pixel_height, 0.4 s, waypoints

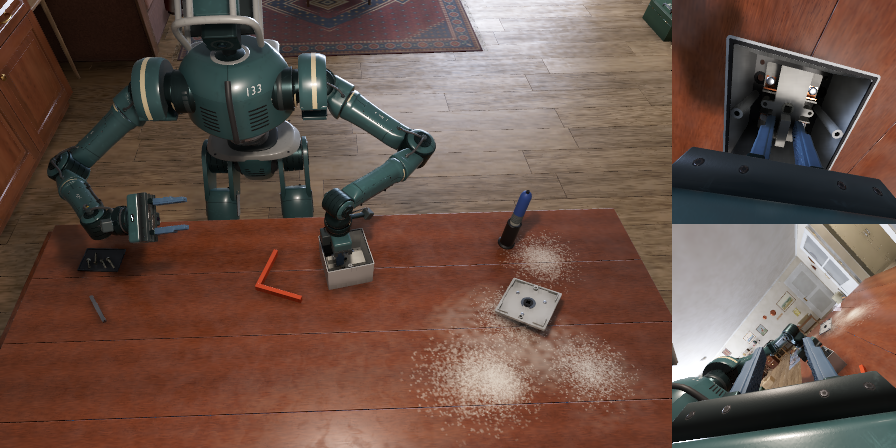R -359 824 724, 98 -18 -1, 9 56 -82, 52. L -2 1061 775, 0 100 0, 22 0 -97, 25. Base. Camera 1121, -1 77 64, 100 1 0

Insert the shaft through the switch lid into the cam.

R147235228497523540487 L337242117500500500497 B500500500
